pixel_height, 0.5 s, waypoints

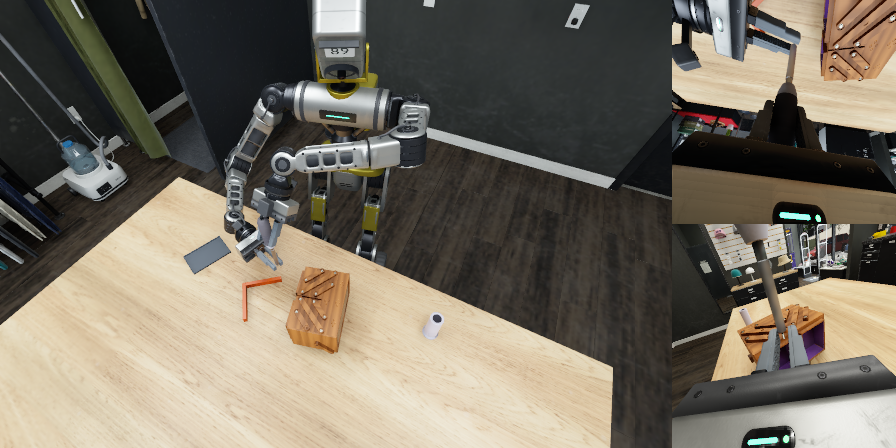R -204 811 504, 71 9 -70, -70 0 -71, 13. L -201 674 495, -31 84 -45, 82 0 -57, 29. Base. Camera 1000, -3 78 62, 100 3 0

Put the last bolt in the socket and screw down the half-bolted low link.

R267257187500500500542 L266234359500499500490 B500500500
